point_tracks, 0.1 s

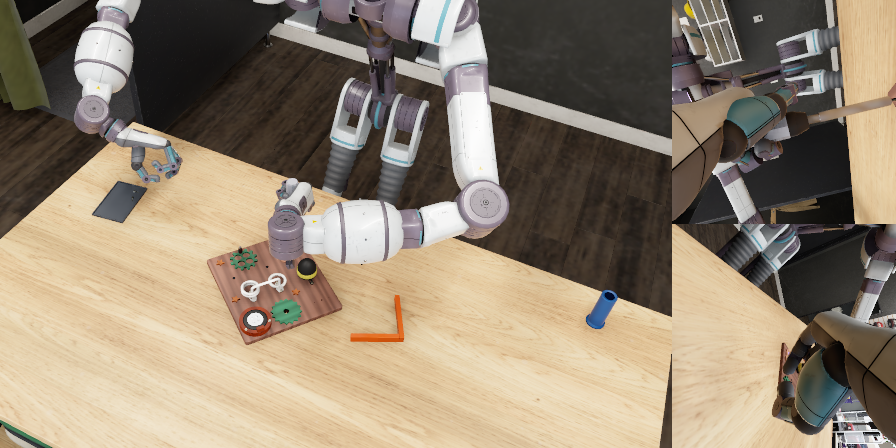R -470 -117 1824, 27 93 23, 94 -31 13, 3, tips 24 41 133, 27 75 135, 9 54 93. L -154 -88 1697, -62 -32 72, -75 53 -40, 0, tips 84 -118 98, 31 -42 82, 7 -44 71. Base. Camera 2149, 5 -69 -72
0: (148.1, 137.8, 1.797)
1: (158.8, 181.4, 1.823)
2: (167.1, 178.8, 1.826)
3: (0.024, 0.041, 0.133)
4: (0.027, 0.075, 0.135)
5: (0.009, 0.054, 0.093)
10: (301.7, 202.5, 1.610)
11: (271.2, 190.6, 1.693)
12: (277.4, 186.6, 1.701)
13: (0.084, -0.118, 0.098)
14: (0.031, -0.042, 0.082)
15: (0.007, -0.044, 0.071)
base: (0.000, 0.000, 0.000)

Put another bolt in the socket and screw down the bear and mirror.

0: (139.0, 135.9, 1.787)
1: (147.4, 179.0, 1.829)
2: (155.8, 177.0, 1.831)
10: (303.5, 209.4, 1.626)
11: (273.6, 197.4, 1.709)
12: (279.8, 193.4, 1.717)
14: (0.031, -0.044, 0.078)
15: (0.008, -0.049, 0.069)
